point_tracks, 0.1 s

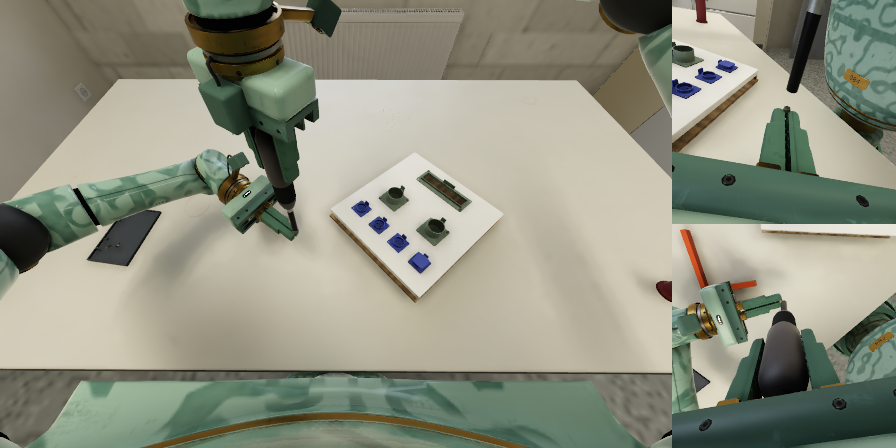R -74 -75 307, 0 53 85, 82 48 -30, 34. L -88 15 469, 80 58 -14, -58 69 -43, 2. Base. Head 0 58. Camera 511, 0 -53 -85
0: (246.2, 58.1, 0.205)
1: (260.5, 154.7, 0.315)
2: (292.5, 172.2, 0.298)
10: (242.9, 195.8, 0.486)
11: (285.8, 235.0, 0.464)
12: (293.2, 227.0, 0.474)
base: (0.000, 0.000, 0.000)
head: (0.000, 1.013)

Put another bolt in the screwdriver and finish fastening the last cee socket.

0: (246.1, 56.9, 0.205)
1: (270.3, 159.3, 0.310)
2: (282.2, 165.7, 0.304)
10: (242.8, 195.8, 0.486)
11: (286.0, 234.6, 0.465)
12: (292.9, 227.3, 0.473)
